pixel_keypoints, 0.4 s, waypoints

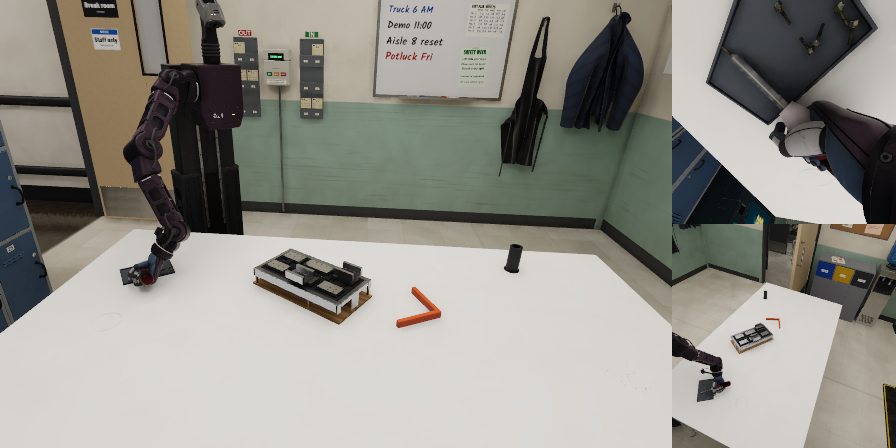R -611 162 1176, -86 31 -41, 14 91 39, 0, tips 30 53 86, 17 29 60, 5 27 60, -7 24 57, -18 24 56. Base. Camera 671, 2 -91 -41

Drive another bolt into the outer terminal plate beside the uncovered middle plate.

R332562503289577502290585501t499502499i502510486m500511490r498511488l500511480 B500500500
